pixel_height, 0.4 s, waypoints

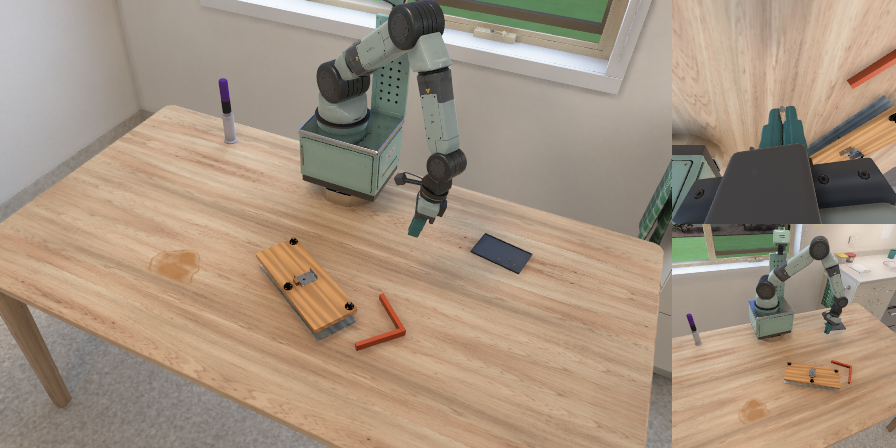R 218 1021 1141, -24 97 3, -17 -1 -99, 6. Camera 1160, 1 66 75, 100 -1 0

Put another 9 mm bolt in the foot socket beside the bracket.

R357241143486530458497
